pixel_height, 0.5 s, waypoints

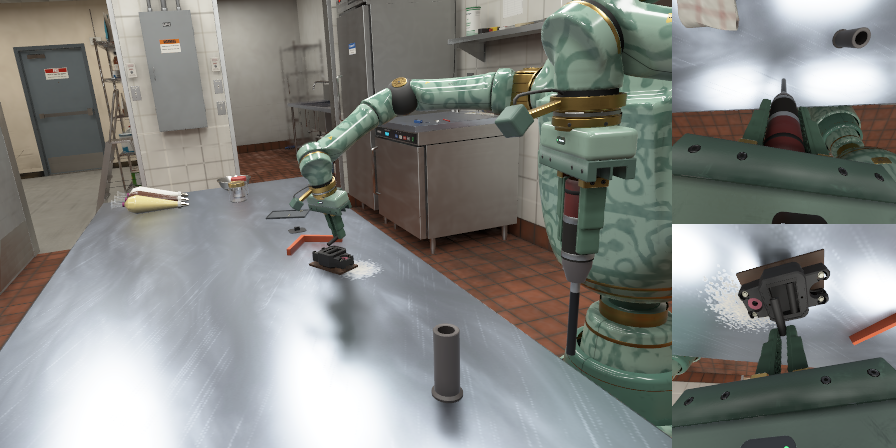R -24 391 1235, 21 96 20, -70 1 71, 9. L 251 188 517, -1 100 0, -2 0 100, 34. Base. Camera 480, -2 28 96, 100 8 0

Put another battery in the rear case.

R338235081500499500491 L577234293500500500490
